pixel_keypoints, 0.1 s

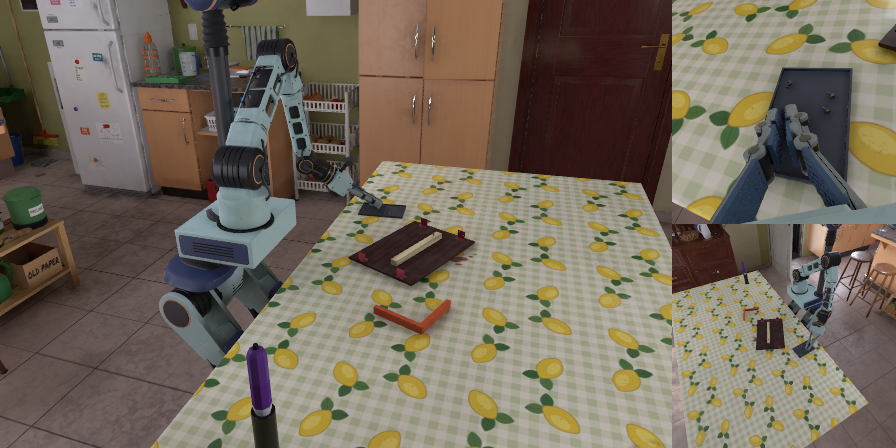R 135 -75 1763, 82 45 35, 14 43 -89, 6. Base. Camera 726, -3 -90 -43

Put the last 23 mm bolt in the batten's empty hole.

R510440499538463497540466502 B500500500
